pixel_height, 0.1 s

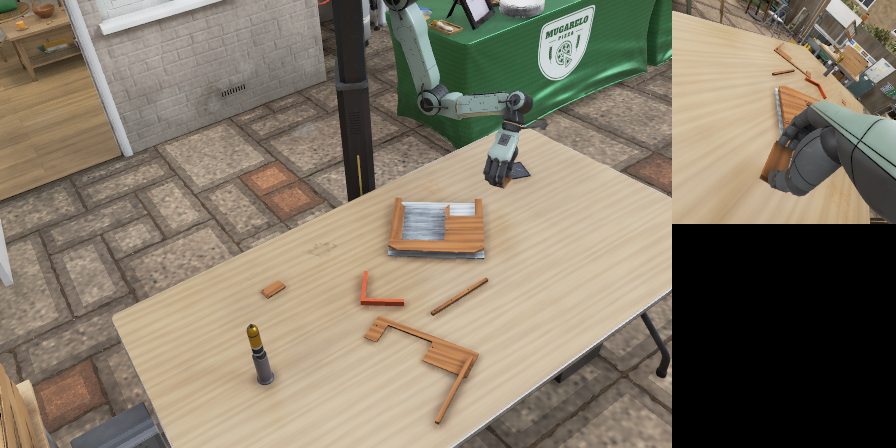R 468 1229 1711, 0 100 0, -61 0 -79, 47, tips 19 24 149, 27 88 150, 5 92 150, -16 87 146. Base. Camera 1331, -6 63 78, 100 10 0

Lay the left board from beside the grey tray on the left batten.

R491181105499494501485t501517497i500492499m500493498r500500500
